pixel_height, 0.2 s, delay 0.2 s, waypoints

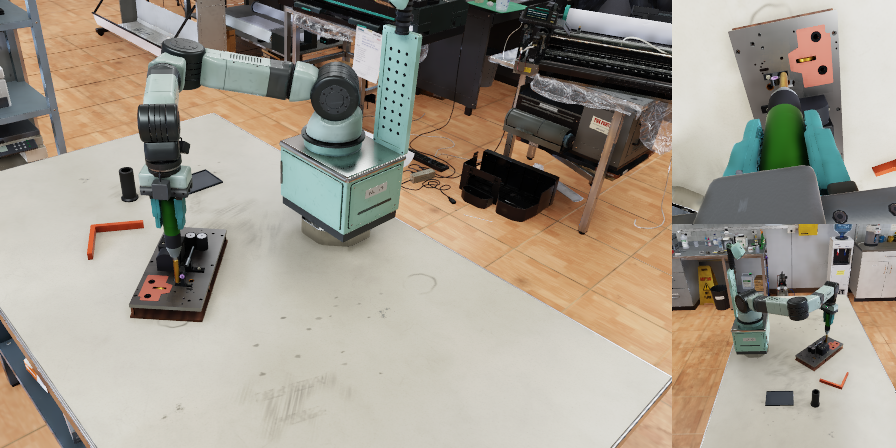R -312 721 1099, 0 100 1, -100 0 3, 34. Camera 933, 3 54 84, 100 -5 0

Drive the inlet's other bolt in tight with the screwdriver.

R170221209500501500491
